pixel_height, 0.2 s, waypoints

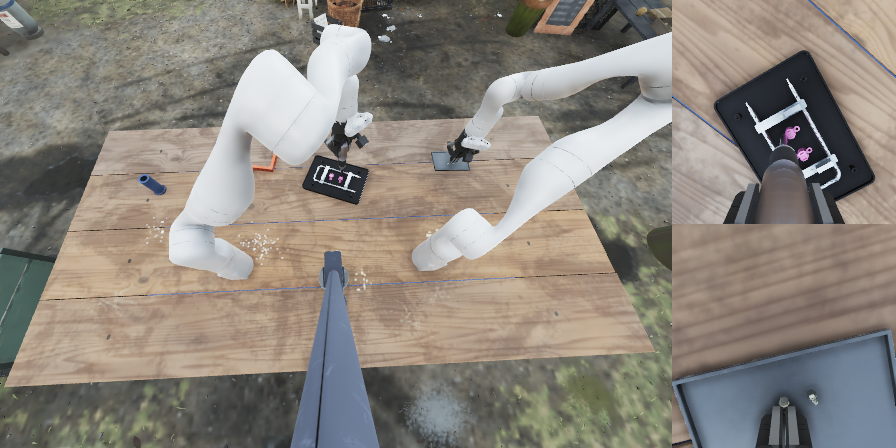R 498 772 598, 0 100 0, -97 0 22, 2. L 22 613 513, 1 100 0, -75 0 -67, 34. Camera 800, 0 93 36, 100 0 0

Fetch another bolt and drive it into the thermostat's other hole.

R455155037500500500498 L341147191500500500466
